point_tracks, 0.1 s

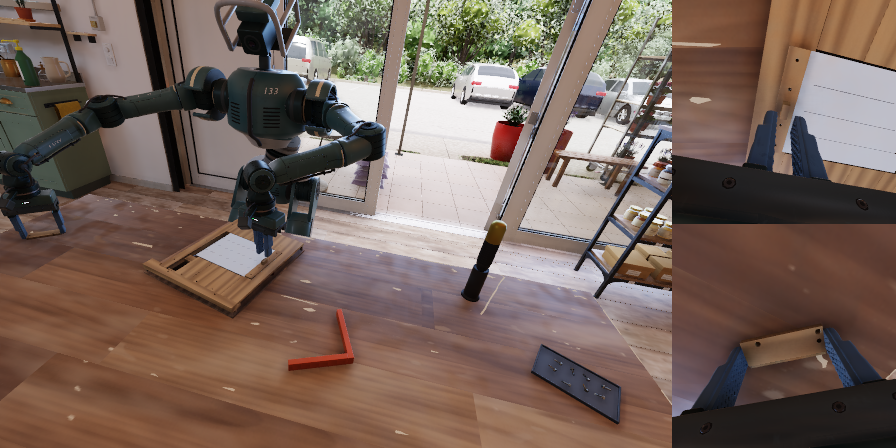R -867 22 905, -9 86 51, -88 18 -45, 76. L -190 69 805, -7 85 52, -89 -29 35, 16. Base. Camera 563, 8 -86 -51
0: (25.1, 193.7, 0.844)
1: (63.2, 227.4, 0.927)
2: (20.9, 233.5, 0.884)
10: (260.5, 209.4, 0.743)
11: (257.6, 247.0, 0.811)
12: (268.6, 251.3, 0.799)
base: (0.000, 0.000, 0.000)

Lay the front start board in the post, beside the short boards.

0: (24.8, 193.0, 0.844)
1: (61.4, 227.1, 0.925)
2: (21.6, 232.6, 0.884)
10: (260.6, 208.0, 0.742)
11: (256.1, 245.2, 0.811)
12: (268.2, 250.0, 0.799)
